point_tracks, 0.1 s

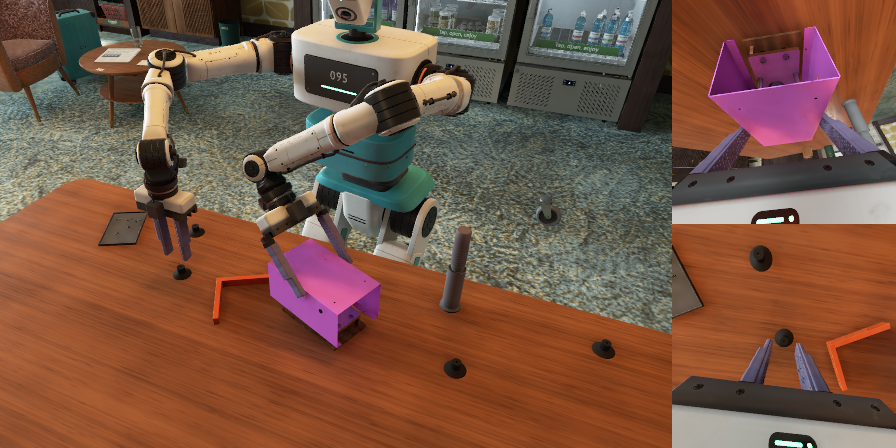R -375 65 1215, 0 81 59, 92 23 -32, 42. L -26 105 1063, 49 87 3, 70 -42 58, 125. Base. Camera 837, 0 -81 -59
0: (166.5, 208.5, 1.145)
1: (165.5, 247.2, 1.225)
2: (186.9, 253.7, 1.205)
10: (293.6, 223.4, 1.059)
11: (346.6, 257.9, 1.105)
12: (296.5, 291.3, 1.021)
base: (0.000, 0.000, 0.000)

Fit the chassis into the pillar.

0: (166.5, 208.3, 1.145)
1: (165.5, 247.1, 1.225)
2: (187.0, 253.6, 1.205)
10: (294.3, 230.3, 1.071)
11: (345.3, 265.2, 1.113)
12: (299.1, 296.5, 1.035)
